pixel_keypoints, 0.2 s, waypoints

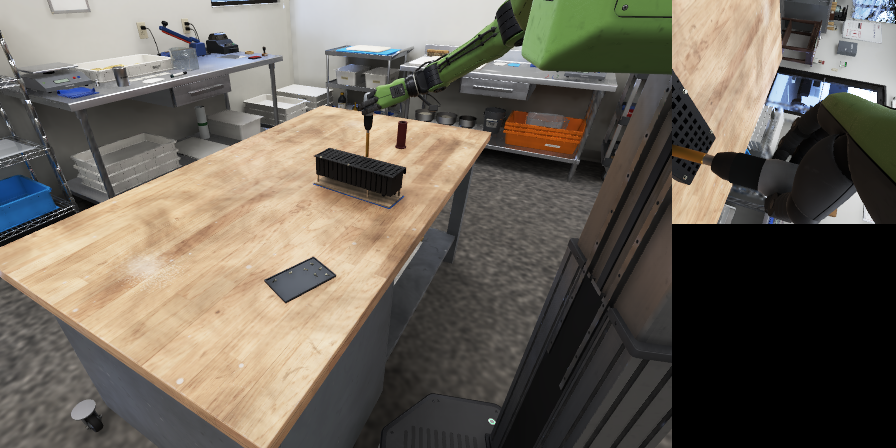R 106 -367 1185, -57 5 82, -76 34 -55, 27, tips 14 26 124, 23 68 125, 5 67 125, -10 43 55. Base. Camera 606, 0 -84 -54

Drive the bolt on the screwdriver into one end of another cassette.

R559310502536327498529330505t506534487i498482494m500485493 B500500499
